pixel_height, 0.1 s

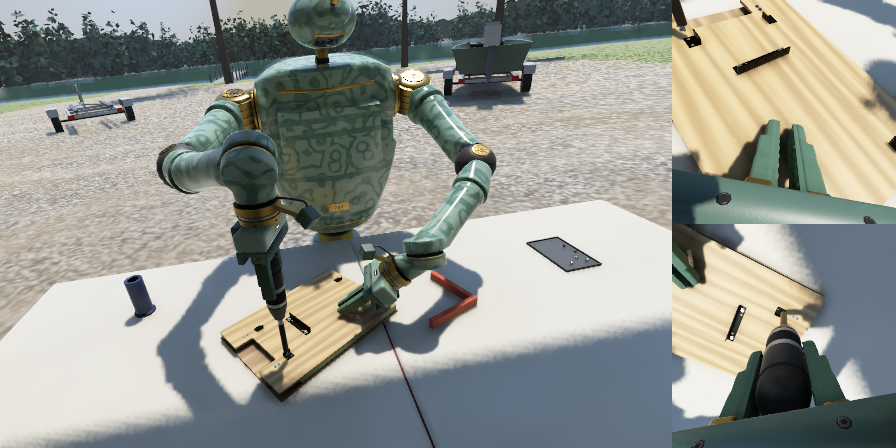R -136 346 501, -1 100 0, -15 0 -99, 35. L -26 498 620, -79 61 5, 6 0 100, 10. Base. Camera 534, -4 44 90, 100 9 0

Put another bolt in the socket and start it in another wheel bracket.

R272286183500500500465 L344307032500500499501 B500500500
